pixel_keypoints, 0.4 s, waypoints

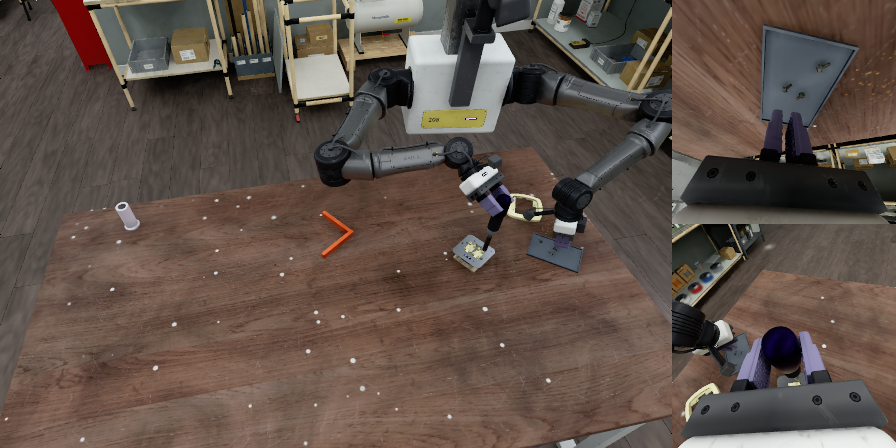R 419 -48 1098, 60 79 -14, -76 50 -42, 37. L 664 51 1262, 19 75 64, 48 -64 60, 9. Base. Camera 1824, -2 -66 -75

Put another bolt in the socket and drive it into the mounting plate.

R632417500668464498657477501 L729479523728521517721531518 B500500500
